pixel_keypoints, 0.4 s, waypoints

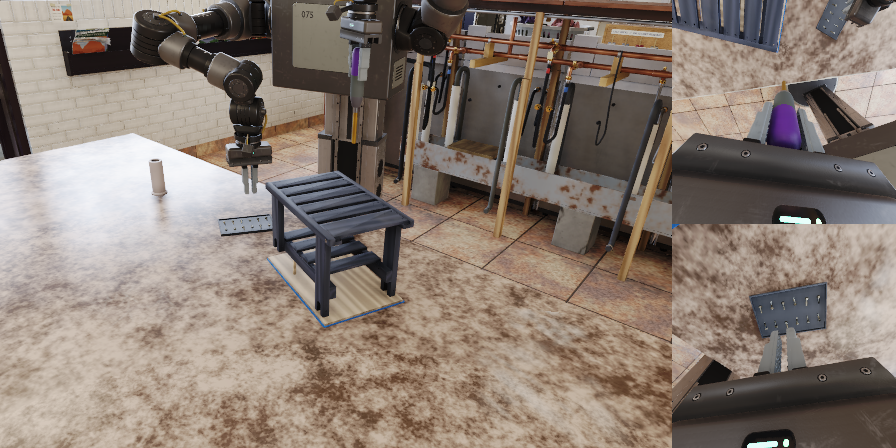R -227 -94 1341, -4 90 44, -93 13 -33, 9. L 51 -352 1184, -5 89 45, -47 -41 78, 33. Base. Camera 624, 3 -90 -44

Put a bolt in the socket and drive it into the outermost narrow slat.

R402377515411440515398442514 L508190503504271492508273513 B500500517
